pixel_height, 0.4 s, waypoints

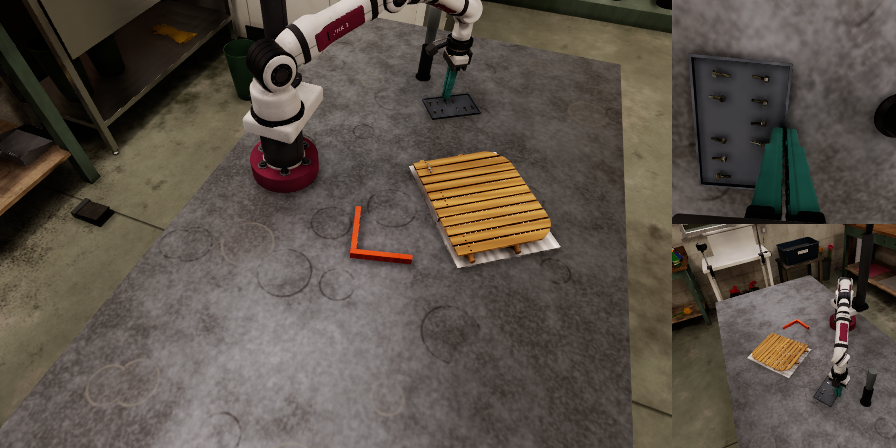R 333 730 1056, 0 100 0, -19 0 98, 3. Camera 745, 0 79 61, 100 0 0

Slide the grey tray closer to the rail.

R443093014500497500497
